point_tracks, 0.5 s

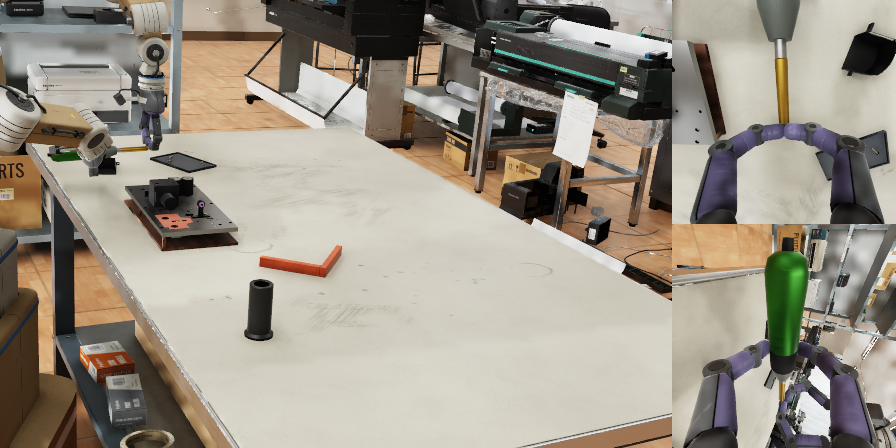R -557 -164 2190, -25 3 97, -11 -99 0, 27, tips 0 -22 145, 0 21 146. L -436 -174 2263, -8 94 33, -48 -33 81, 0, tips 0 7 129, 0 -6 130. Base. Camera 1457, 8 -94 -33
0: (90.2, 145.2, 2.074)
1: (91.3, 161.0, 2.190)
2: (89.1, 140.5, 2.190)
3: (0.000, -0.022, 0.145)
4: (0.000, 0.021, 0.146)
10: (150.6, 98.9, 2.223)
11: (148.2, 147.9, 2.271)
12: (151.0, 150.2, 2.255)
13: (0.000, 0.007, 0.129)
14: (0.000, -0.006, 0.130)
base: (0.000, 0.000, 0.000)

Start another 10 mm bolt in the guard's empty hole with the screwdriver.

0: (87.3, 122.9, 2.082)
1: (92.0, 155.2, 2.184)
2: (89.2, 142.8, 2.195)
3: (0.000, 0.006, 0.132)
4: (0.000, -0.017, 0.127)
10: (150.3, 98.9, 2.223)
11: (147.9, 147.9, 2.271)
12: (150.7, 150.2, 2.255)
13: (0.000, 0.003, 0.127)
14: (0.000, -0.002, 0.127)
